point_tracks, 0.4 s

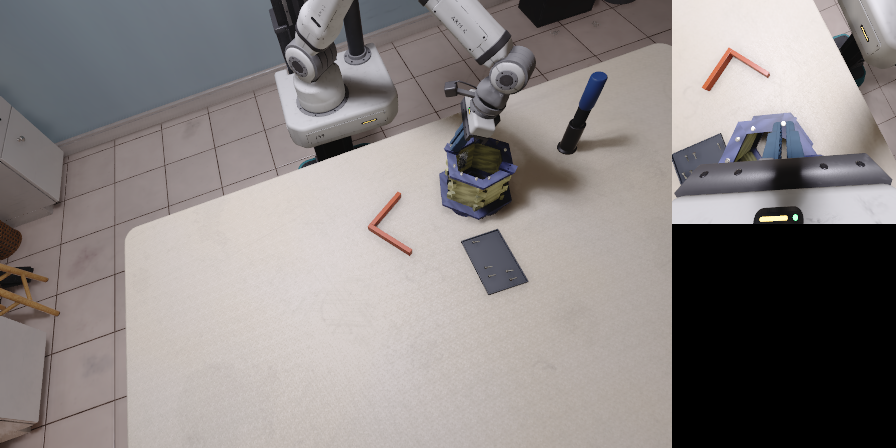R 284 -189 975, -23 47 85, 5 -87 49, 6. Base. Camera 937, -17 -50 -85
0: (482.2, 107.6, 0.872)
1: (455.5, 147.6, 0.968)
2: (454.5, 139.0, 0.981)
base: (0.000, 0.000, 0.000)

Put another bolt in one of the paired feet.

0: (481.8, 108.1, 0.875)
1: (455.1, 146.9, 0.972)
2: (454.3, 140.4, 0.982)
